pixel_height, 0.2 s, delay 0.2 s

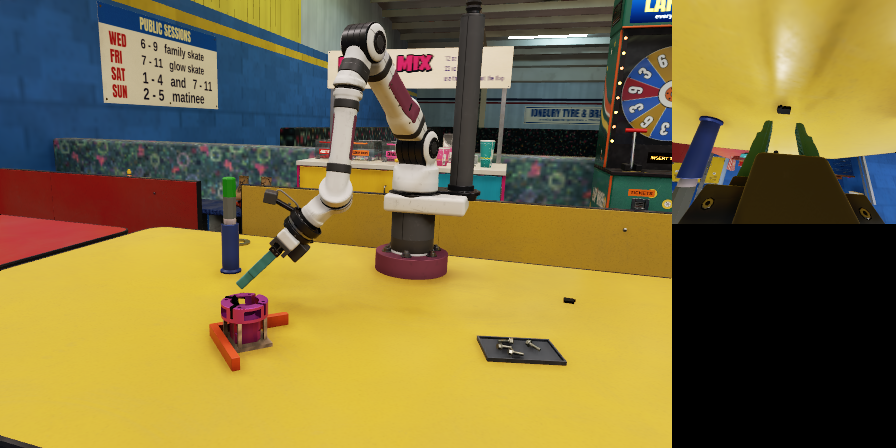R -166 301 929, -70 71 11, -15 0 -99, 33. Camera 340, 0 20 98, 100 -2 0

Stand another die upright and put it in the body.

R246282030500500500500
